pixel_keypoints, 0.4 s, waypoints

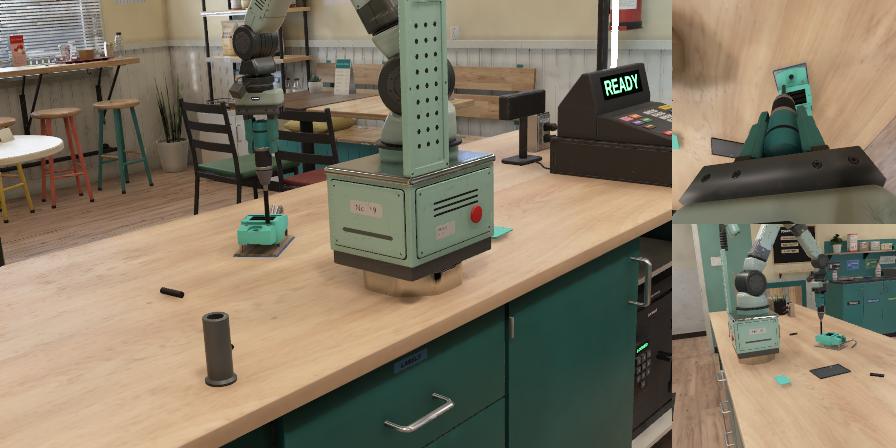R -157 -165 1886, 5 97 26, -97 -2 25, 36. Camera 552, -5 -97 -26

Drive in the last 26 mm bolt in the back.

R422303500431386503422386498
